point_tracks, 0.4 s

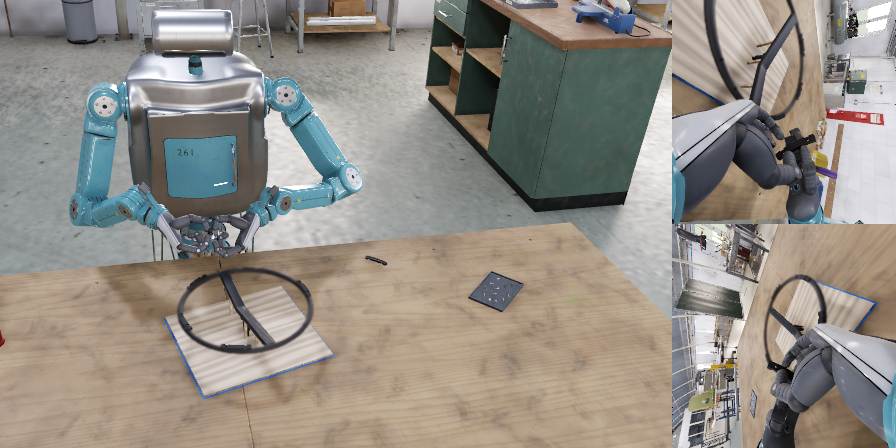R -298 22 1670, 99 -10 -1, 9 94 -31, 0, tips 18 36 106, 19 58 107, 6 45 63. L -306 28 1690, -85 -4 -52, -8 -97 21, 13, tips 17 -27 107, 17 -67 108, 7 -44 74. Base. Camera 1093, 5 -85 -52
0: (162.0, 237.3, 1.671)
1: (211.3, 228.2, 1.673)
2: (211.6, 236.3, 1.667)
3: (0.018, 0.036, 0.106)
4: (0.019, 0.058, 0.107)
5: (0.006, 0.045, 0.063)
10: (254.4, 236.1, 1.752)
11: (209.2, 227.8, 1.693)
12: (209.7, 241.1, 1.686)
13: (0.017, -0.027, 0.107)
14: (0.017, -0.067, 0.108)
15: (0.007, -0.044, 0.074)
base: (0.000, 0.000, 0.000)

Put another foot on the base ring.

0: (162.0, 237.3, 1.671)
1: (211.3, 228.3, 1.673)
2: (211.6, 236.2, 1.667)
3: (0.019, 0.041, 0.104)
4: (0.019, 0.053, 0.105)
10: (249.6, 235.6, 1.744)
11: (204.0, 227.2, 1.685)
12: (204.5, 240.5, 1.678)
13: (0.018, -0.027, 0.107)
15: (0.006, -0.044, 0.074)
